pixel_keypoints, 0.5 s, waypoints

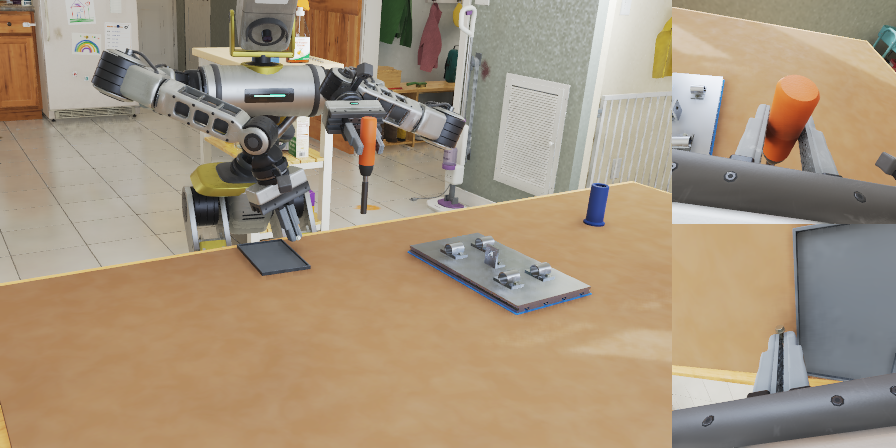R -83 18 1388, 28 87 40, -79 45 -42, 3. L 61 -143 1302, 28 67 -69, -95 7 -31, 30. Base. Camera 1285, 4 -94 -34

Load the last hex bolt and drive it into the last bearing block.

R440448499482510493478518492 L512329500522384501541382499 B500500500
